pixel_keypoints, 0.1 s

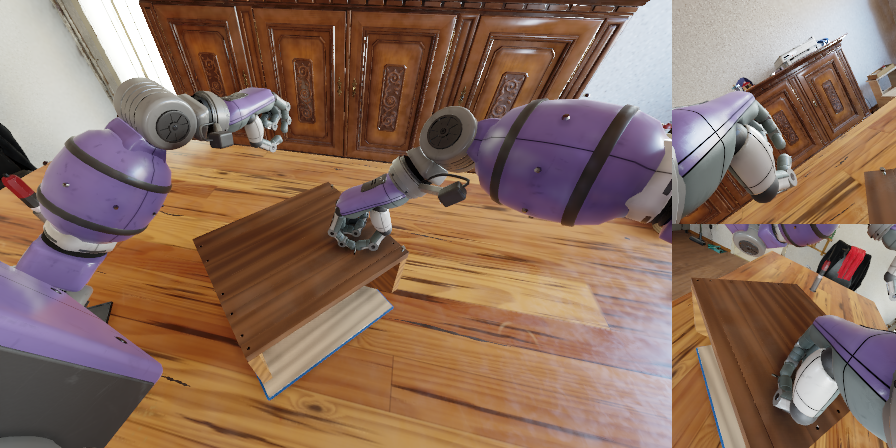R 31 43 452, -9 82 56, -97 -19 12, 0, tips 18 39 106, 19 51 107, 7 43 71, -10 41 63. L -103 -169 517, 35 30 89, -40 91 -15, 2, tips 18 -34 106, 18 -59 108, 6 -43 74, -10 -40 66. Base. Head 28 46. Camera 554, 0 -70 -72

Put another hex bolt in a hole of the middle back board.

R527435487t500501500i500499499m500500500r500500500 L406301500443379499450360501i500500500m500500499r500500500 B500500500
